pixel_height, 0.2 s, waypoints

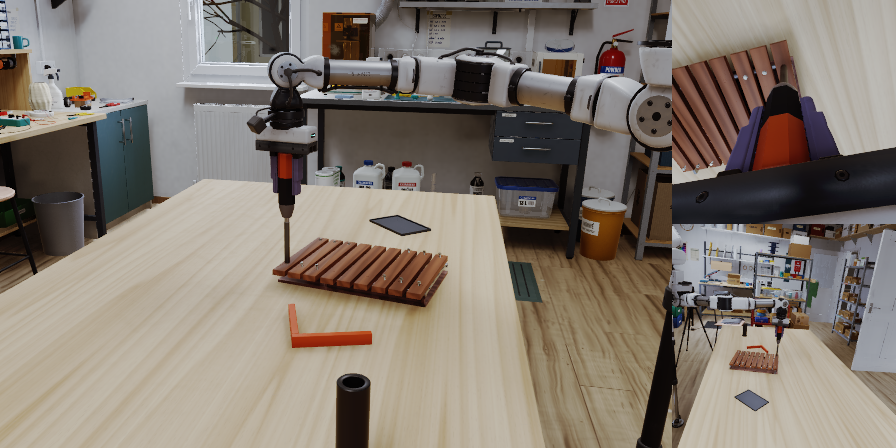R -92 295 1207, 0 100 0, -92 0 38, 31. Base. Camera 494, 0 29 96, 100 -1 0

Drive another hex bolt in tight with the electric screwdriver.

R286189195500500500469
